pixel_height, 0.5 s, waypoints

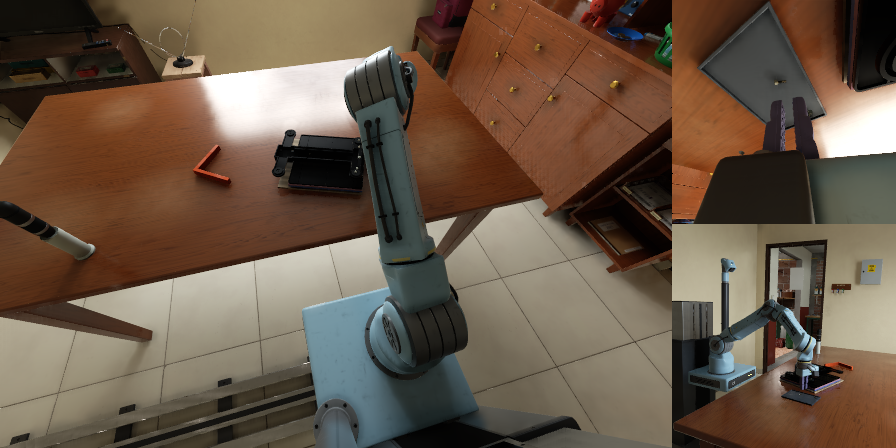R 174 566 707, -1 100 0, -97 -1 22, 10. Base. Camera 613, 0 84 54, 100 0 0

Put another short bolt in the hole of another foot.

R381125059500464499501 B500500500
